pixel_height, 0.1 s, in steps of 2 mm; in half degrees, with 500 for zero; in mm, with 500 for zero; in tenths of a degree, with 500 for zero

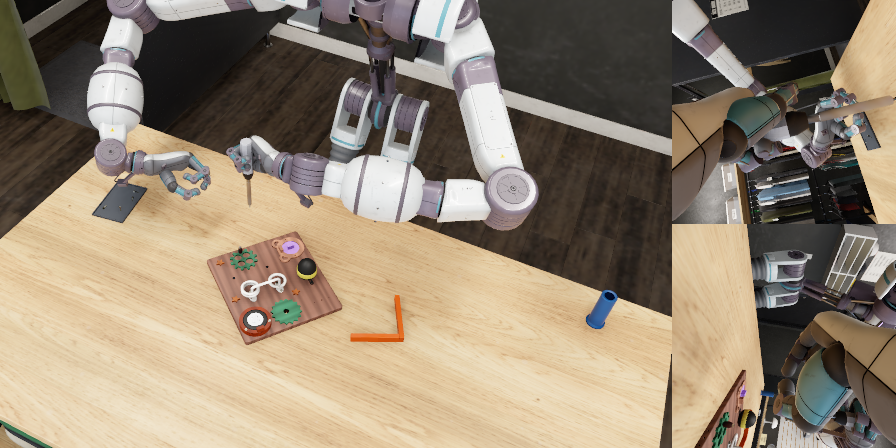R -291 1263 1307, 75 39 -53, 62 -15 77, 0, tips 24 44 133, 27 71 135, 9 53 88. L -222 1089 1216, -94 33 -8, 12 13 -98, 0, tips 84 -118 98, 31 -42 81, 7 -44 71. Base. Camera 2149, 4 72 69, 100 -5 0

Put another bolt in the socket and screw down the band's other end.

R189189443513504513502t500497501i500504500m499501504 L234180523500488499500t500500500i500497497m501496498
